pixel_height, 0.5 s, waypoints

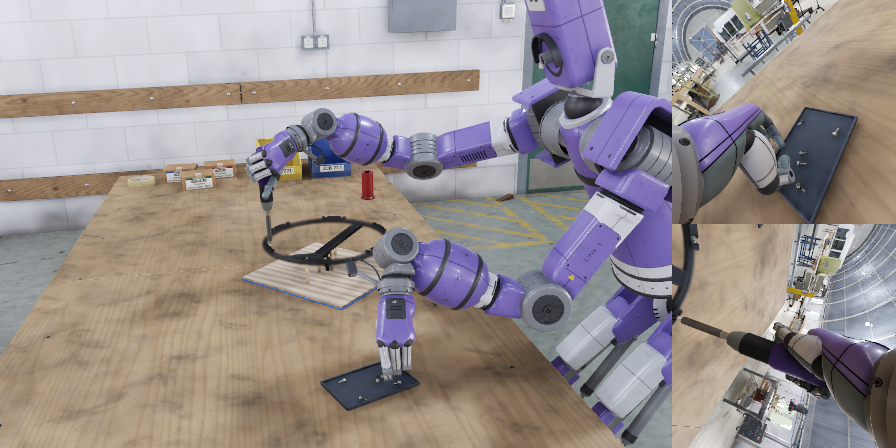R -227 370 1446, -92 39 3, -2 4 -100, 0, tips 66 95 79, 21 39 86, 5 32 75, -11 26 59. L 70 625 1010, 0 100 0, 6 0 100, 4, tips 17 -33 106, 18 -61 108, 6 -44 74, -10 -41 66. Base. Camera 646, -1 32 95, 100 4 0

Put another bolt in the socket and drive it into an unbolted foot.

R241180267500500499500t498500501i500500493m501503491r500504495 L388373022500500500501t500501501i500501500m499500500r500500500 B500500500
